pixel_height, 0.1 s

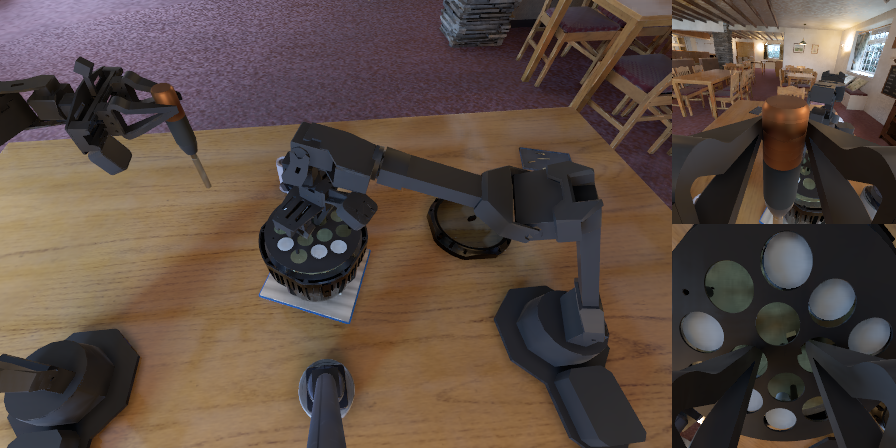R -45 478 337, -2 100 1, 54 0 84, 36. L -233 254 394, 99 7 13, 13 0 -99, 30. Head -6 54. Camera 659, 0 81 59, 100 0 0

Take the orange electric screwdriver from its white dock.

R313228180500500500499 L171104404500500500495
